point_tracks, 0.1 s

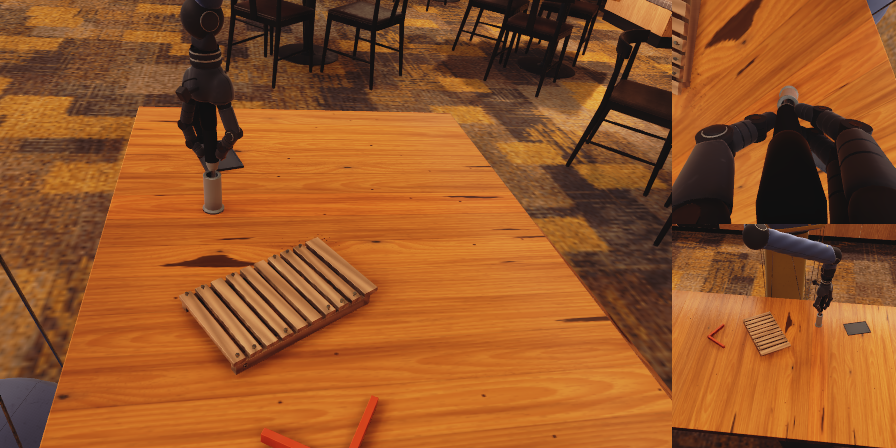R -256 -158 1126, -5 83 56, -87 -31 38, 17, tips 0 -20 175, 15 22 178, -15 18 176. Base. Camera 708, 10 -81 -58
0: (207.7, 92.0, 1.059)
1: (219.4, 149.7, 1.119)
2: (205.4, 145.1, 1.133)
3: (0.000, -0.020, 0.175)
4: (0.015, 0.022, 0.178)
5: (-0.015, 0.018, 0.176)
base: (0.000, 0.000, 0.000)

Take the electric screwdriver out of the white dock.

0: (207.0, 84.7, 1.050)
1: (215.8, 142.4, 1.112)
2: (207.3, 139.7, 1.121)
3: (0.000, -0.001, 0.167)
4: (0.015, 0.004, 0.171)
5: (-0.015, 0.005, 0.171)
